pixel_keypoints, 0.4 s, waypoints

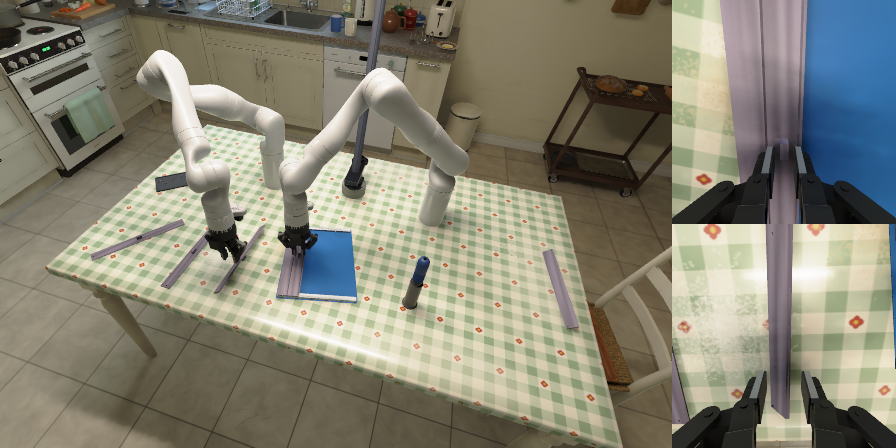R -332 97 1088, -4 71 71, 95 25 -20, 33. L -125 87 1161, -3 70 71, 100 6 -1, 17. Camera 1705, 4 -70 -71

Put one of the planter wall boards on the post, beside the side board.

R390517526389551524403558524 L467476447473518454458515452
